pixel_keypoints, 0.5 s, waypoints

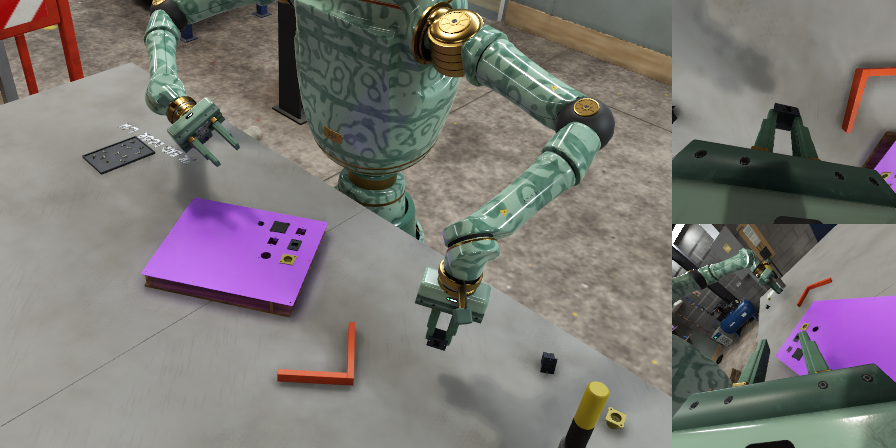R -230 -148 1431, 68 64 -37, -72 67 -17, 42. L 178 189 1194, -14 77 62, -95 -28 14, 21. Base. Camera 972, 4 -78 -63

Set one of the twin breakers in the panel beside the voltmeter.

R360316464403379499375401489 L580549536549599544557611544 B500500500
